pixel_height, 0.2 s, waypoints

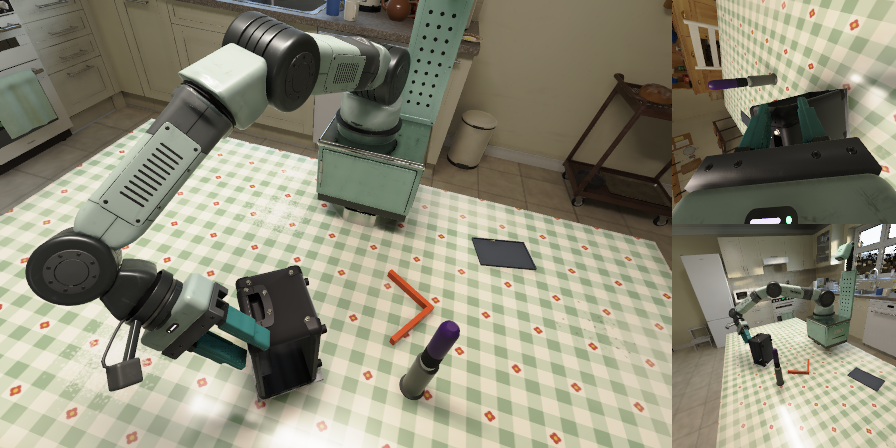R -79 448 205, 74 67 -7, -66 71 -26, 39. Camera 651, 6 70 71, 100 -9 0

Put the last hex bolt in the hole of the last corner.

R247346204
